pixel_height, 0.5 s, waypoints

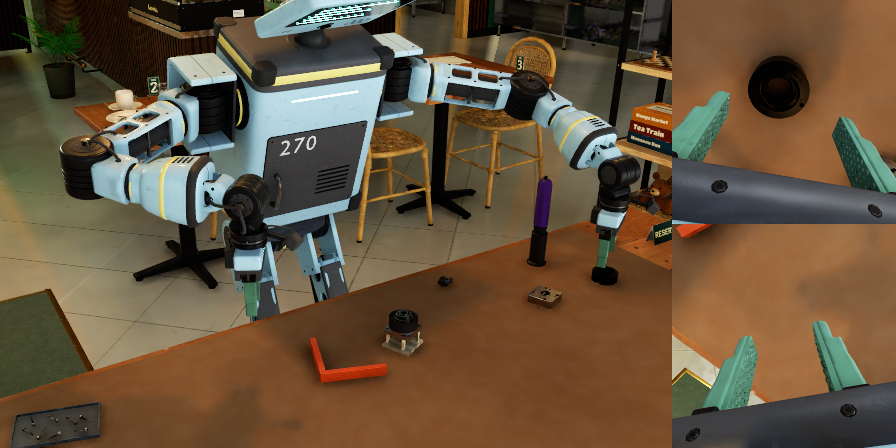R -159 697 1223, 0 100 0, 2 0 -100, 48. L 641 799 1620, -1 100 0, -49 0 -87, 88. Camera 870, 0 40 91, 100 1 0

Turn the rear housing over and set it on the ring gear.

R252301172 L606259055500500499500
